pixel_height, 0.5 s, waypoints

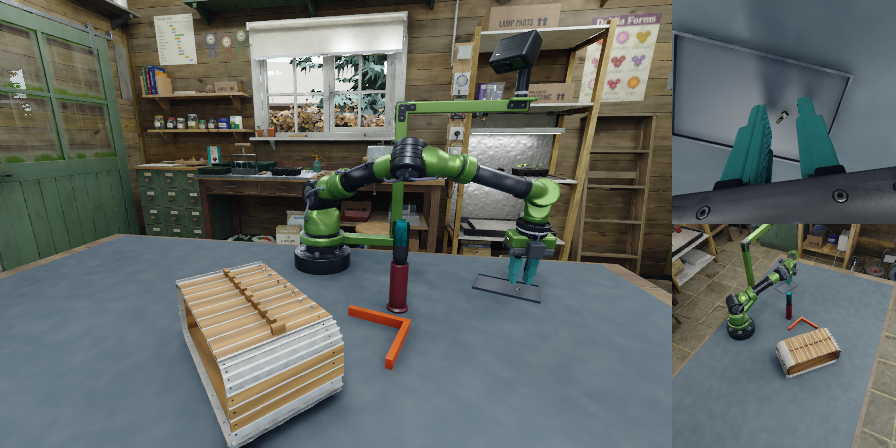R 460 331 713, 2 99 14, 99 0 -14, 24. Camera 366, 0 26 97, 100 0 0

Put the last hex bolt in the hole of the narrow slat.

R520276036504571498500
